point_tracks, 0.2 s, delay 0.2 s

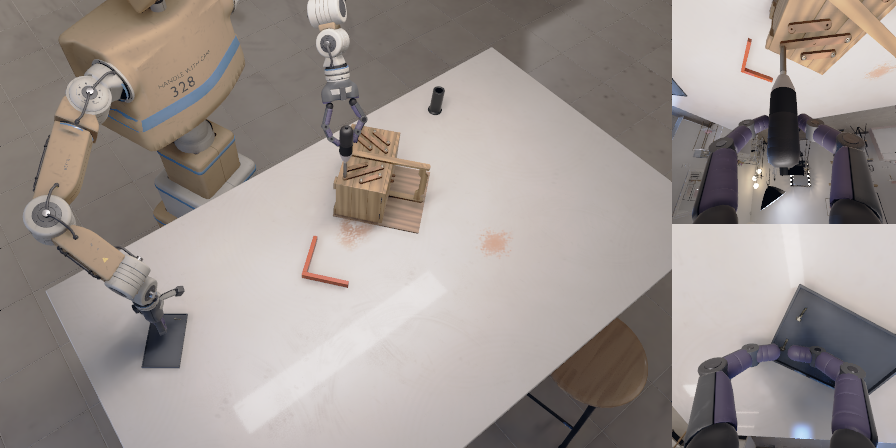R -462 248 1462, -5 45 89, 39 83 -39, 7, tips 0 -12 130, 0 12 130. L 25 -215 1400, 14 92 36, 96 -21 17, 28, tips 0 22 145, 0 -23 146. Base. Camera 2135, 0 -55 -84
0: (149.0, 302.4, 1.355)
1: (158.8, 312.2, 1.468)
2: (161.6, 321.5, 1.457)
3: (0.000, -0.012, 0.130)
4: (0.000, 0.012, 0.130)
10: (338.6, 90.3, 1.358)
11: (354.1, 136.4, 1.404)
12: (336.0, 139.9, 1.396)
13: (0.000, 0.022, 0.145)
14: (0.000, -0.023, 0.146)
base: (0.000, 0.000, 0.000)

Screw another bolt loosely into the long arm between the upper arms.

0: (149.1, 302.5, 1.355)
1: (158.9, 312.2, 1.468)
2: (161.7, 321.6, 1.457)
3: (0.000, -0.013, 0.130)
4: (0.000, 0.012, 0.131)
10: (338.7, 92.0, 1.362)
11: (351.3, 138.5, 1.408)
12: (338.9, 140.9, 1.403)
13: (0.000, -0.005, 0.133)
14: (0.000, 0.018, 0.124)
